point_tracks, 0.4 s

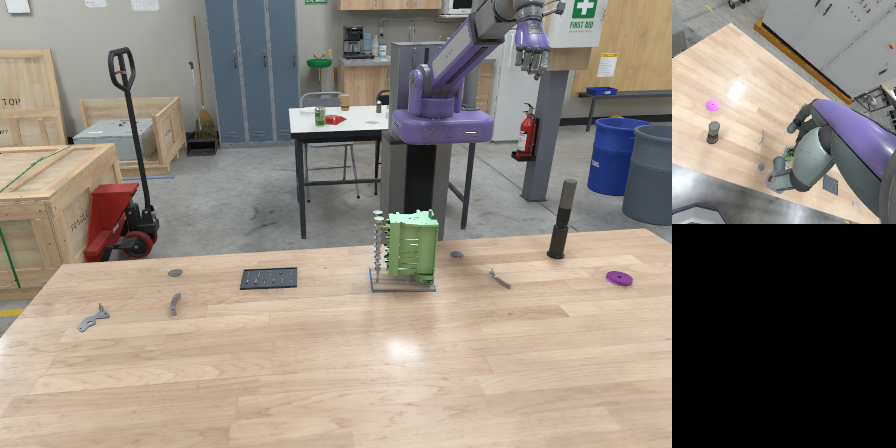R 500 -372 1201, 3 84 55, -5 55 -83, 21, tips 16 20 105, 17 76 105, 6 37 87, -8 32 78, -18 33 70. Base. Camera 659, -1 -91 -42
0: (541.0, 27.2, 1.135)
1: (528.5, 74.9, 1.218)
2: (533.4, 79.6, 1.184)
3: (0.016, 0.020, 0.105)
4: (0.017, 0.076, 0.105)
5: (0.006, 0.037, 0.087)
6: (-0.008, 0.032, 0.078)
7: (-0.018, 0.033, 0.070)
base: (0.000, 0.000, 0.000)

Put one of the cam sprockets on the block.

0: (522.7, 70.3, 1.163)
1: (511.9, 111.7, 1.254)
2: (512.9, 118.6, 1.223)
4: (0.016, 0.076, 0.105)
7: (-0.018, 0.033, 0.071)
